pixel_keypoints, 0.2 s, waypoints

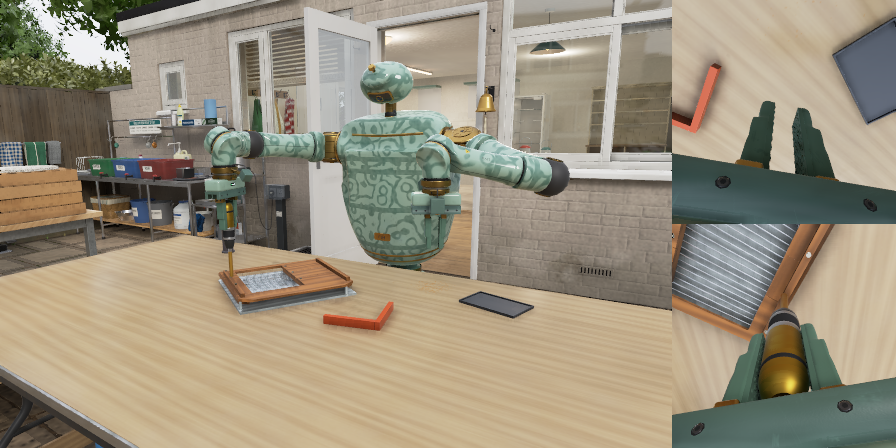R -287 0 1239, 3 98 19, -42 18 -89, 30. L 235 45 1111, 2 98 19, 100 0 -10, 18. Base. Camera 1182, -2 -98 -19

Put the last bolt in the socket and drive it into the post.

R389434501396500497387503506 L598452500 B500500500
